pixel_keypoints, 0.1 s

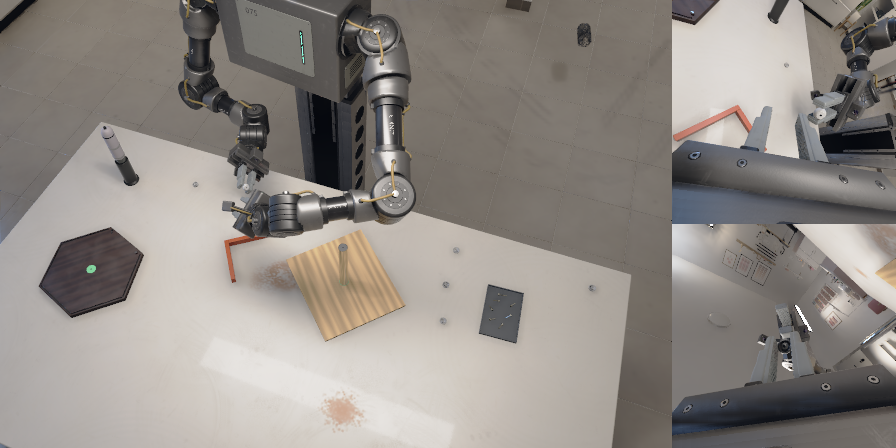R -245 -101 1546, -1 74 -68, 72 48 51, 18. L -247 -42 1497, -48 -18 86, 50 -86 10, 32. Base. Camera 1402, -3 -56 -83

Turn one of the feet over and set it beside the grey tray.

R414398500404438501413447499 L424480501 B500500500
